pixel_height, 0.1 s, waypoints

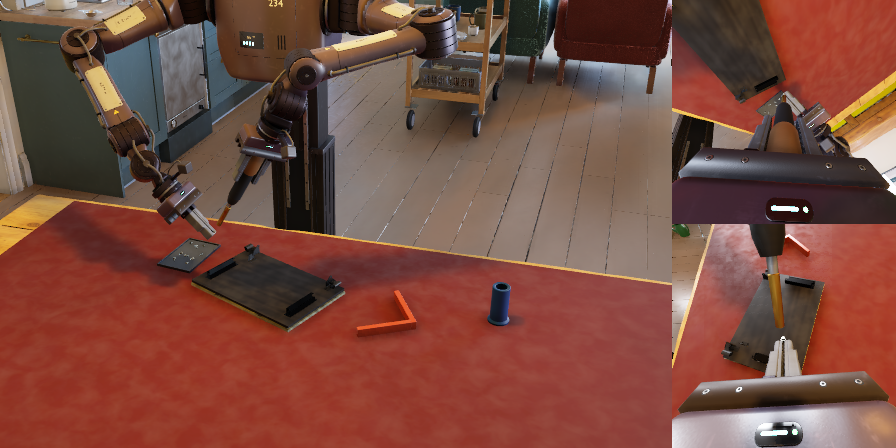R -300 868 1632, 67 71 -21, -30 0 -95, 2. L -202 713 1603, -48 87 15, -82 -38 -43, 34. Base. Camera 1007, 0 46 89, 100 1 0

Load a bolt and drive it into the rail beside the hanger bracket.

R208231139500500500498 L245175294494512503466 B500500500
